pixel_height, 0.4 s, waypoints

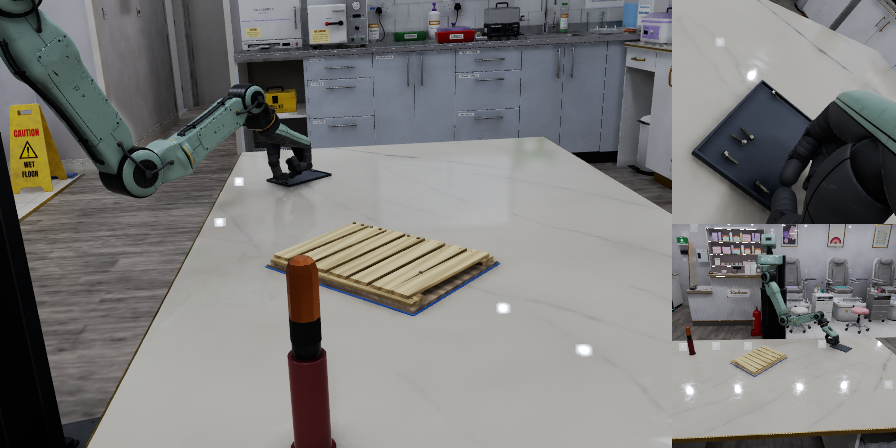R -139 430 1662, 2 100 3, 70 -4 71, 0, tips 22 45 129, 24 69 131, 8 52 89, -13 48 80. Base. Camera 445, -2 32 95, 100 5 0

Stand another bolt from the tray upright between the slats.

R285181007500503500500t500500500i500500500m500500500r500500500 B500500500
